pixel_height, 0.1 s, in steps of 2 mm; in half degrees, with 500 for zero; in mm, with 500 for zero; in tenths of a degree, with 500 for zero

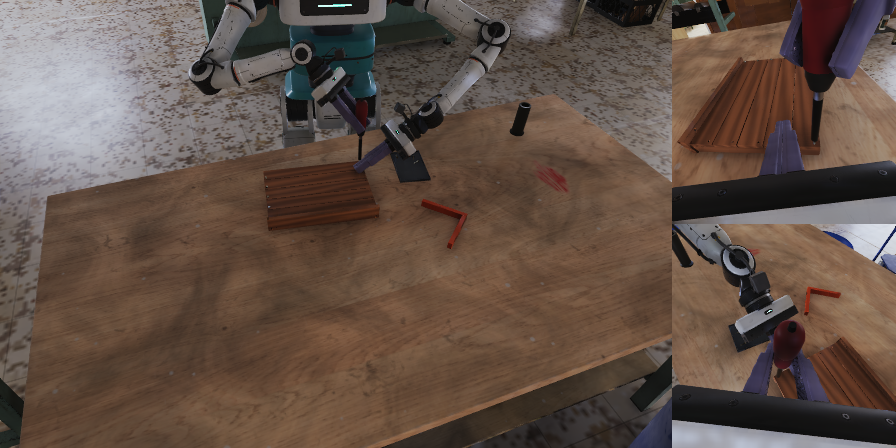R 79 768 1182, 64 70 -30, -43 0 -90, 29. L 73 888 1138, -80 53 -29, -34 0 94, 0. Base. Camera 1693, 0 70 71, 100 0 0

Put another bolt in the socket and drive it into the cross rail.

R361124462500500500472 L358167401500500499504 B500500500
